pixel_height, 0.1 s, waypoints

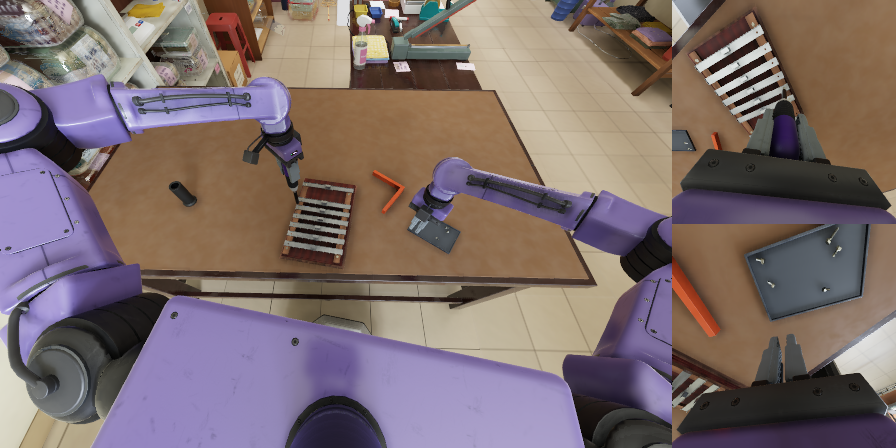R 245 612 326, -10 99 -10, 75 0 -66, 10. L -126 481 421, 1 100 1, -69 0 73, 31. Base. Camera 680, 0 88 48, 100 0 0

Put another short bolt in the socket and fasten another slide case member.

R433229066498417498500 L289172199500500500490 B500500500
